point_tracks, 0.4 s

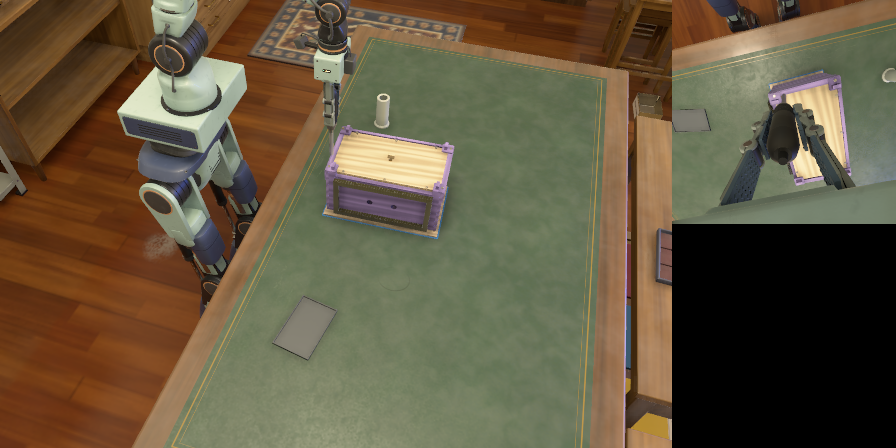R -10 -268 1408, -2 63 77, 25 -75 62, 30. Base. Camera 2000, -1 -64 -77
0: (331.3, 69.5, 1.315)
1: (328.0, 117.9, 1.393)
2: (333.4, 104.9, 1.424)
base: (0.000, 0.000, 0.000)

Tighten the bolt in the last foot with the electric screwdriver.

0: (339.4, 47.8, 1.350)
1: (337.6, 92.5, 1.436)
2: (339.0, 87.4, 1.449)
